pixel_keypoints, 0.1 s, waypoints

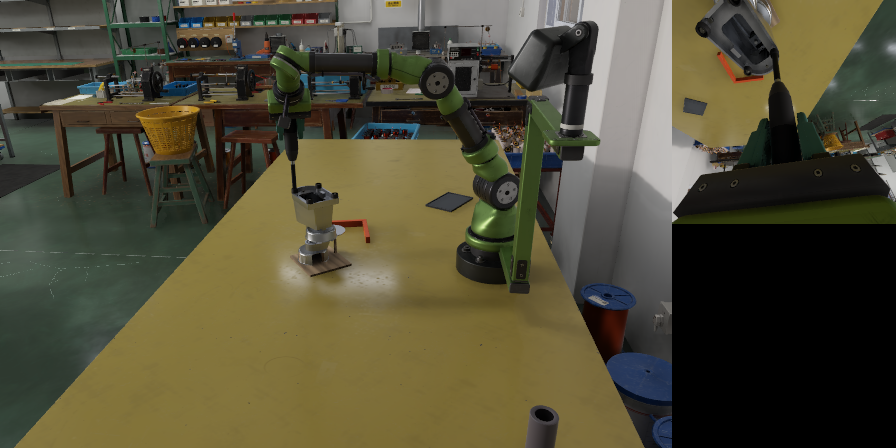R -111 -222 1301, -5 52 85, -99 8 -10, 37. Camera 648, -4 -92 -39

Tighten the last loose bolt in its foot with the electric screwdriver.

R452313502458365500450366503
